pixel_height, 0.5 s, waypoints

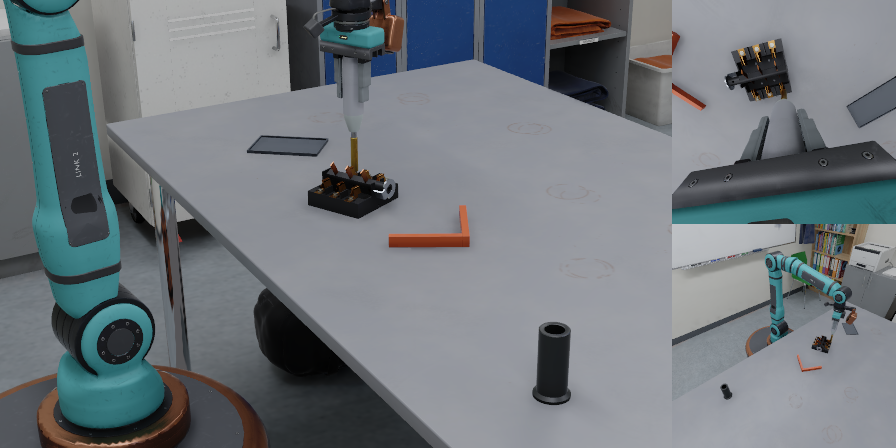R 11 579 1933, -1 100 1, -78 -1 62, 37. Base. Camera 764, -1 40 92, 100 3 0

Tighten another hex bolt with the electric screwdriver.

R353092186499500500463
